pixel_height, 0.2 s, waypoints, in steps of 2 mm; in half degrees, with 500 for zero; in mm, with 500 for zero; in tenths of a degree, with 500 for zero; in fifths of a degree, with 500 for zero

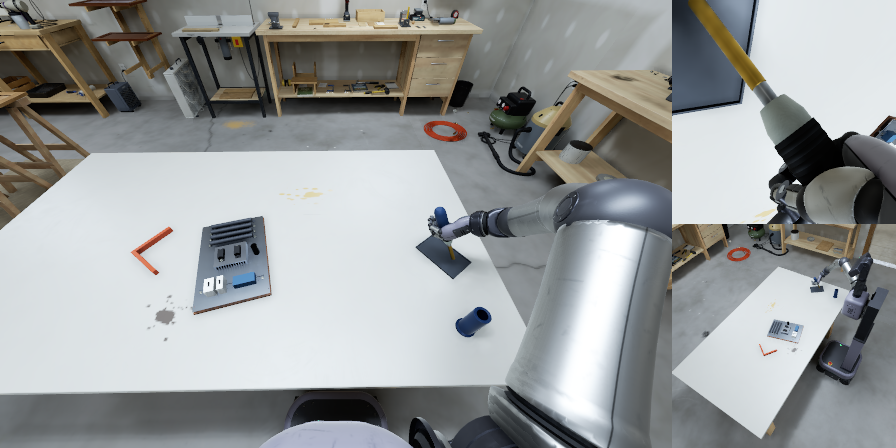R 300 521 454, -24 37 90, -72 55 -42, 0, tips 14 53 100, 17 60 105, 4 32 102, -10 44 100. Base. Head 0 50. Camera 1409, 0 76 65, 100 0 0

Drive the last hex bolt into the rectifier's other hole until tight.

R432224442497477488500t501514491i500493498m500496498r500501501 B500500500
